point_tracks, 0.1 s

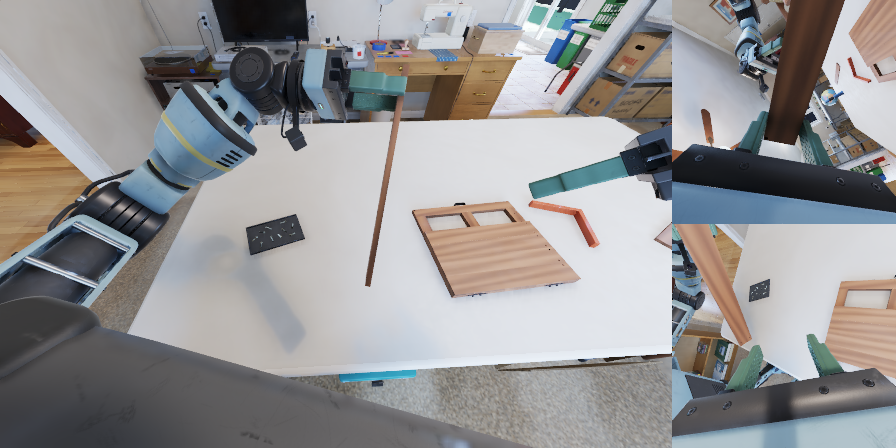R 278 -49 295, -62 24 75, 74 -14 66, 62. L 85 -186 324, 98 17 -14, 16 -9 98, 44. Base. Head 13 50. Camera 1262, 0 -64 -77
0: (719.6, 138.0, 0.205)
1: (541.7, 187.2, 0.268)
2: (549.5, 185.1, 0.322)
10: (313.8, 87.8, 0.341)
11: (391.7, 104.1, 0.355)
12: (396.2, 82.9, 0.292)
base: (0.000, 0.000, 0.000)
head: (0.222, 0.873)

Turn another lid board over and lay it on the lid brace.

0: (693.4, 128.7, 0.218)
1: (533.4, 165.0, 0.263)
2: (529.5, 167.1, 0.326)
10: (312.9, 73.6, 0.329)
11: (394.3, 86.4, 0.338)
12: (397.4, 72.3, 0.286)
